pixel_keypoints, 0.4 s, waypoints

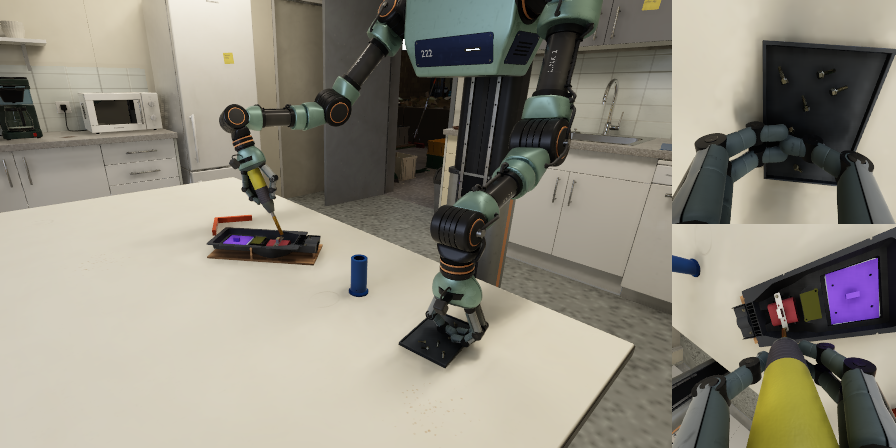R -207 -81 1087, 35 92 20, -87 24 44, 28, tips 0 -23 146, 12 23 146, -12 22 146. L 231 222 715, 10 92 38, -76 -17 63, 0, tips 0 5 127, 12 -4 129, -12 -3 129. Base. Camera 1221, 0 -94 -35

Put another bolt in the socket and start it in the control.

R413399499434454502425459497t500523490i500479492m500483494 L621577491613654492623660492t500493496i500507497m500506497 B500500500
